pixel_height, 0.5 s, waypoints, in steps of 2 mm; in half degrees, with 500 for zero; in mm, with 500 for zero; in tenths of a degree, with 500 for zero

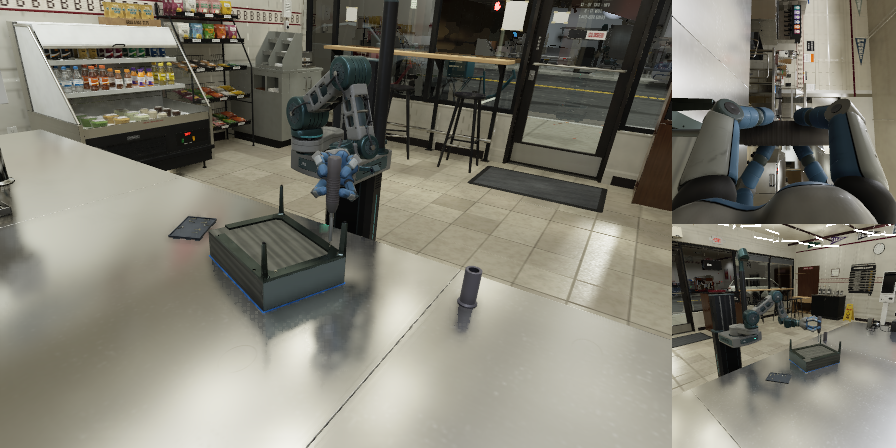R 12 336 981, -10 -1 -100, -70 -71 8, 43, tips 0 -31 155, 31 0 155, 0 31 155, -31 0 155. Base. Camera 1358, 2 41 91, 100 -5 0

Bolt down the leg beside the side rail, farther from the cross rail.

R332185506500500500485t500518492i467497481m504469483r530497485 B500500500
